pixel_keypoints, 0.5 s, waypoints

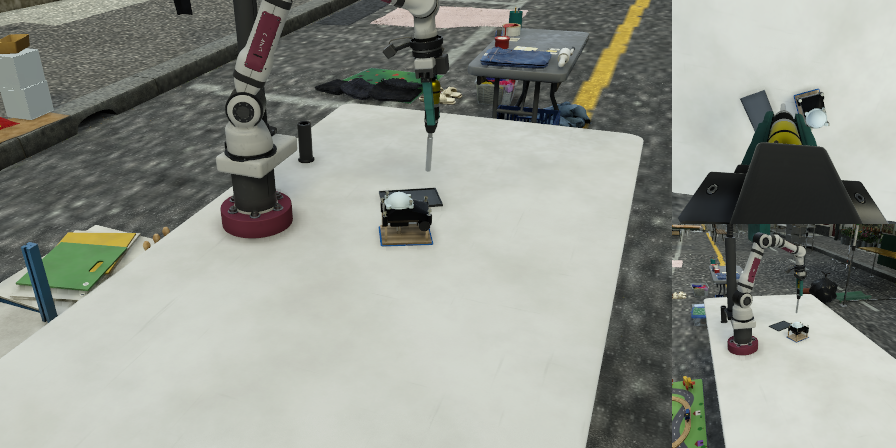R 215 -238 1523, 15 88 45, -35 47 -81, 30. Camera 1535, -4 -88 -47

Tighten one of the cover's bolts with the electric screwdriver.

R588281481596359472595364487
